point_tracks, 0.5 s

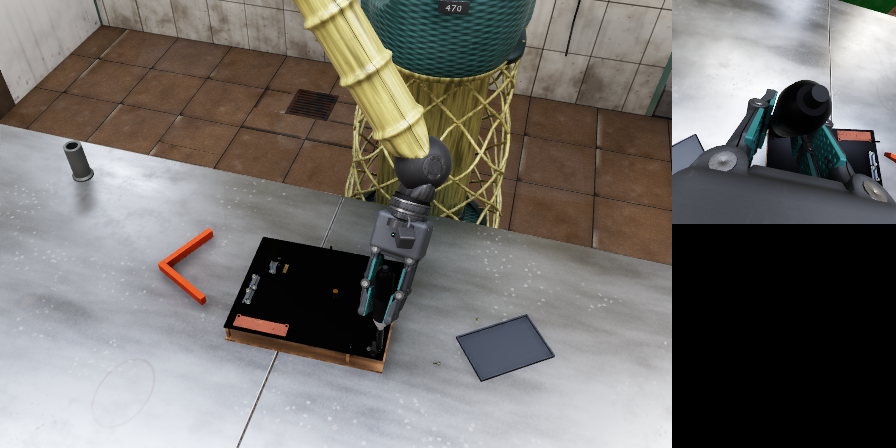R 70 128 1006, -26 95 16, -90 -30 31, 29. Base. Camera 1762, 0 -69 -73
0: (401.2, 232.0, 0.987)
1: (394.4, 310.1, 0.998)
2: (365.4, 299.5, 1.013)
base: (0.000, 0.000, 0.000)

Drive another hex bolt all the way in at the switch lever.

0: (401.1, 232.1, 0.987)
1: (385.6, 307.1, 1.002)
2: (373.8, 302.8, 1.009)
